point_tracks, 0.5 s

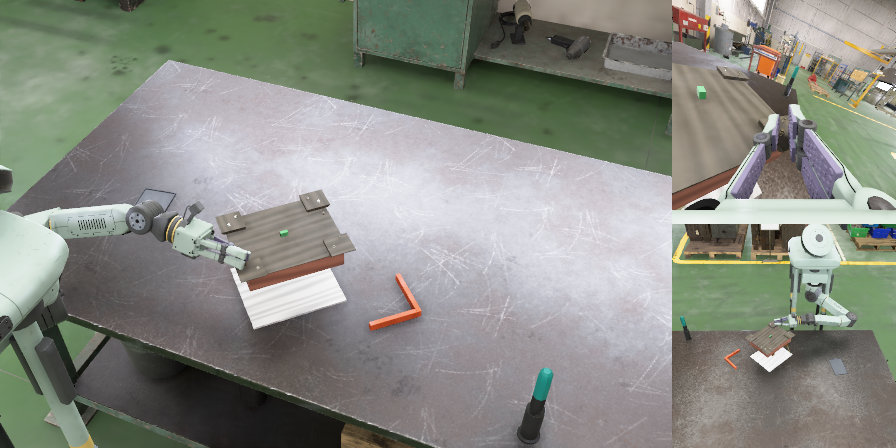R -214 72 1719, 91 36 -19, -32 34 -88, 11. Base. Camera 1448, -1 -73 -69
0: (192.3, 235.8, 1.743)
1: (242.4, 252.5, 1.733)
2: (236.4, 257.7, 1.706)
base: (0.000, 0.000, 0.000)

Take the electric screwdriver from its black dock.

0: (191.8, 232.9, 1.736)
1: (242.0, 249.7, 1.727)
2: (236.0, 254.9, 1.699)
